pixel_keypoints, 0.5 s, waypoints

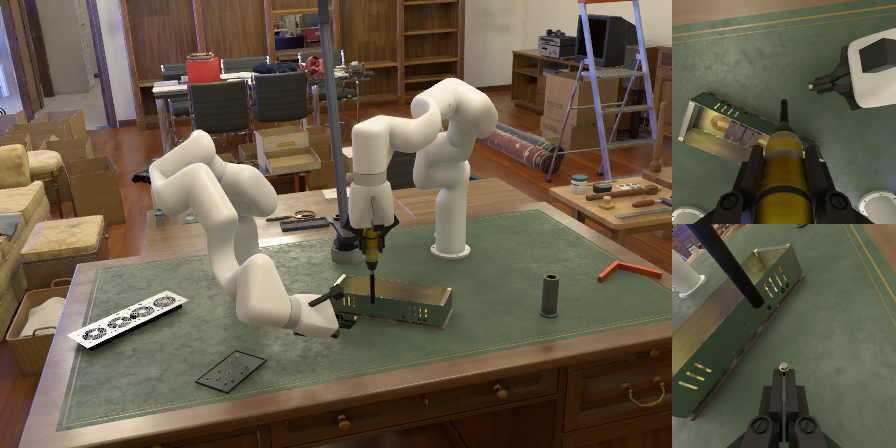R 21 236 1578, 80 21 56, 28 69 -67, 2. L 84 43 1535, 4 93 36, -99 8 -10, 33. Camera 856, -5 -93 -36

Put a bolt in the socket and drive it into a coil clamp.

R479638507519637505522641507 L533453500530525501538524499
